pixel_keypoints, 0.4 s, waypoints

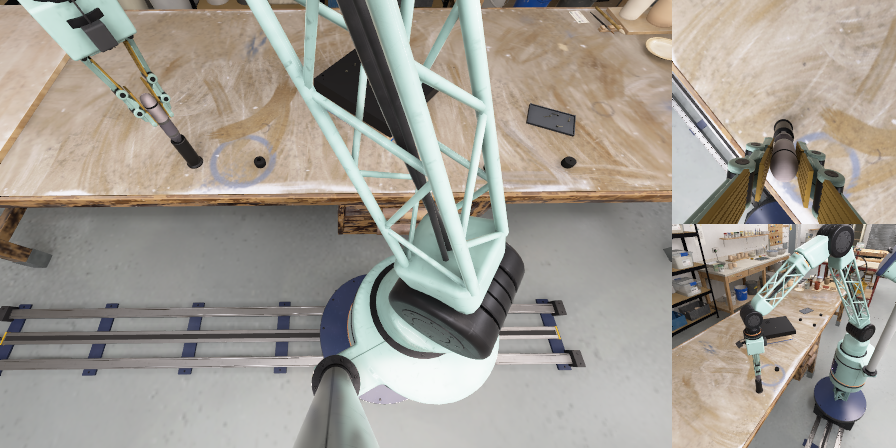R -434 -273 628, 1 42 91, 70 -65 29, 31. Base. Head -26 65. Camera 653, 0 -42 -91

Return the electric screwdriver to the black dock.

R285261512317336518325329504 B500500500 E503500
